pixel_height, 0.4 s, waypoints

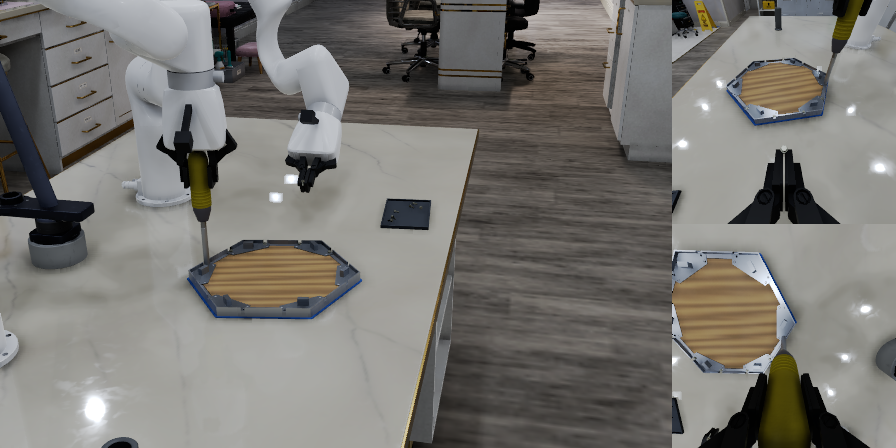R -240 433 1246, -1 100 0, -100 -1 3, 34. L -68 526 1463, -20 52 -83, -97 0 23, 2. Camera 620, -1 39 92, 100 2 0

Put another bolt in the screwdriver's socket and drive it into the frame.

R198175180500532500466 L306178094500500500498
